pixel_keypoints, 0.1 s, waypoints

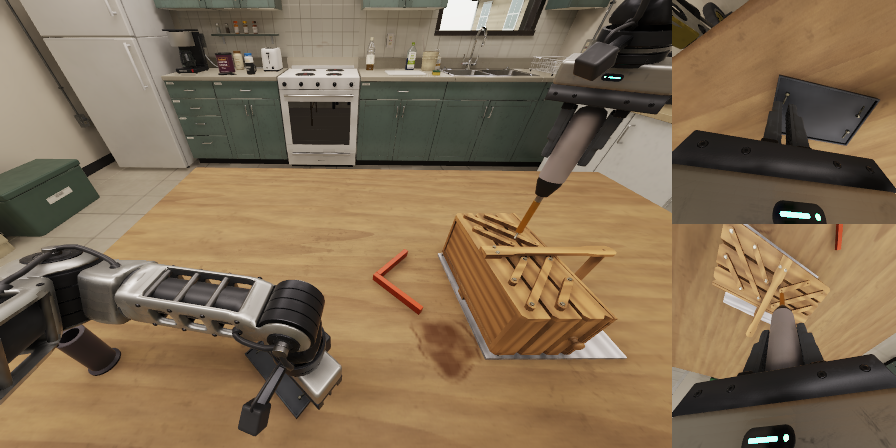R 357 -111 373, 9 72 69, -69 -45 57, 35. L -49 264 400, -1 78 62, -75 -41 51, 7. Base. Camera 486, 0 -78 -62

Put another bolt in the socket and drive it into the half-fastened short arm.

R787251495749396504713384490 L464689508463728509477749503 B499500500
